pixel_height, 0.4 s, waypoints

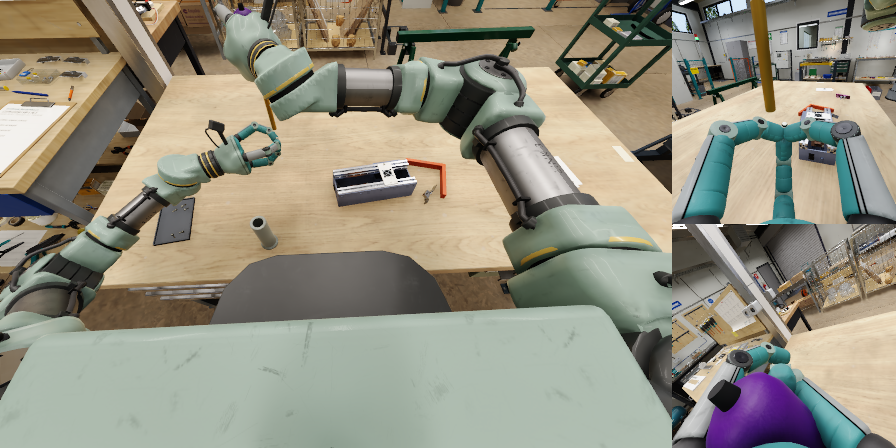R -190 185 517, -54 3 84, 39 89 22, 10, tips 0 -1 136, -14 -8 56, 18 -12 84. L -137 382 447, 89 -2 45, 39 -45 -80, 0, tips 0 8 131, 7 -4 131, -7 -4 131. Base. Camera 575, 0 87 49, 100 0 0

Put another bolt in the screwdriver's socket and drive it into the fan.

R235037381499500500490t500503499i528521463m461513438 L279140193500500500499t500498498i497502498m503502498 B500500500
